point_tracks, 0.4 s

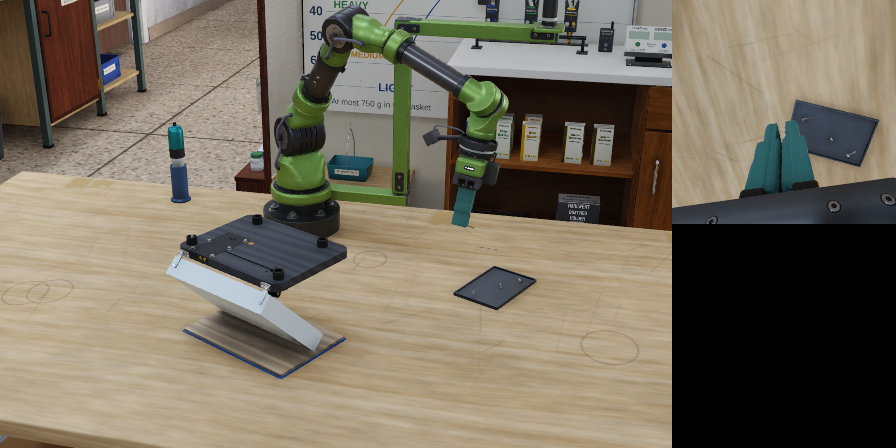R 229 -11 1714, -16 93 34, 29 -28 92, 6. Camera 840, -1 -92 -40
0: (474.1, 154.7, 1.674)
1: (458.8, 219.1, 1.702)
2: (461.3, 215.2, 1.726)

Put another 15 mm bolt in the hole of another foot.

0: (443.8, 132.4, 1.656)
1: (411.3, 192.2, 1.674)
2: (411.6, 190.3, 1.694)
